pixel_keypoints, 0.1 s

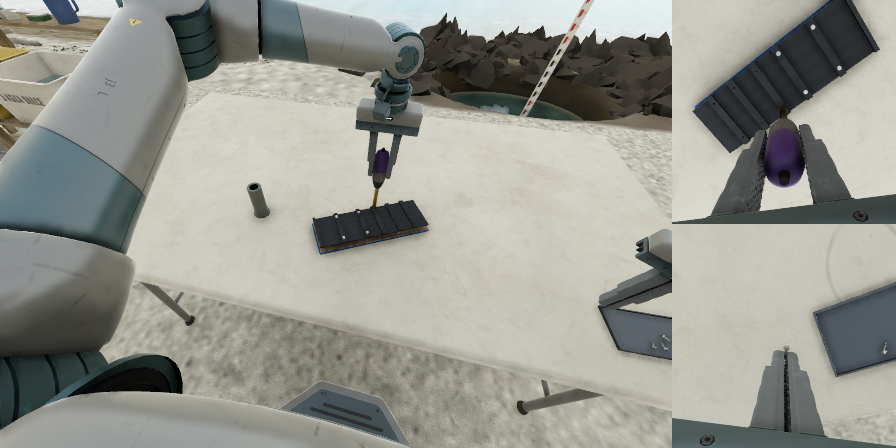R 555 155 521, -14 62 78, 74 58 -33, 2. L 109 -132 641, 0 63 78, -97 -18 15, 33. Base. Head 14 50. Camera 1337, 0 -64 -77

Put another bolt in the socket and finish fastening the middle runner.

R802542559733579543740585555 L550357507538421502546423510 B500500500 E499500
